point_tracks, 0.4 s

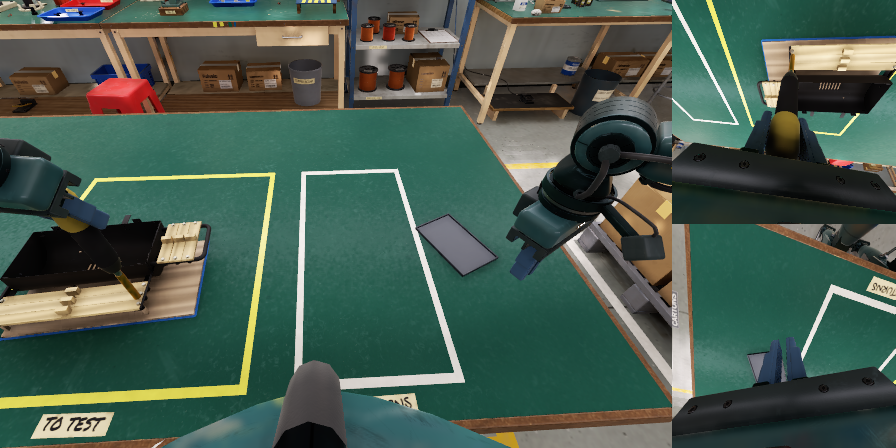R 269 62 465, -1 71 70, -84 38 -39, 9. L -328 -8 419, 6 32 95, -99 -9 9, 35. Base. Camera 520, 0 -71 -71
0: (565.9, 203.2, 0.381)
1: (529.3, 262.1, 0.471)
2: (517.1, 270.7, 0.459)
10: (-21.2, 173.2, 0.306)
11: (61.2, 214.8, 0.421)
12: (100.3, 218.4, 0.416)
base: (0.000, 0.000, 0.000)

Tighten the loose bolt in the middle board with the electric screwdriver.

0: (566.2, 203.4, 0.381)
1: (529.6, 262.1, 0.471)
2: (517.1, 271.0, 0.459)
10: (-14.5, 167.9, 0.312)
11: (76.8, 211.1, 0.427)
12: (91.0, 212.4, 0.425)
